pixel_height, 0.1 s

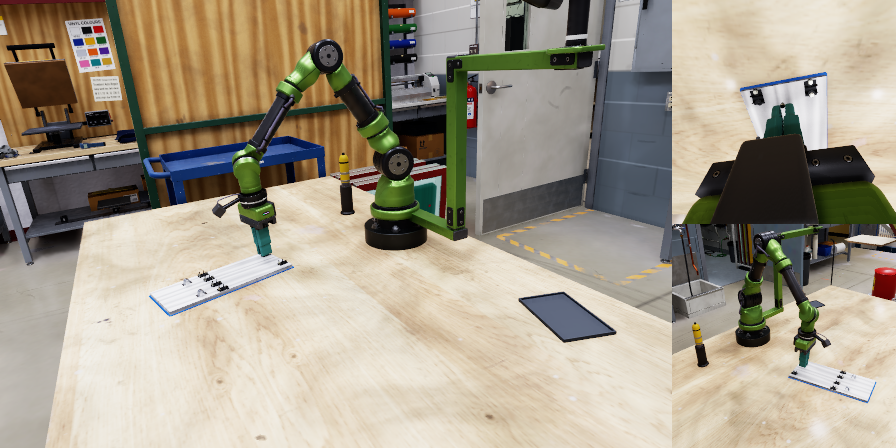R -216 430 1069, 5 100 5, 64 0 -77, 6. Camera 473, -3 33 94, 100 8 0

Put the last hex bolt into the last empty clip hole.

R262248043500500500494
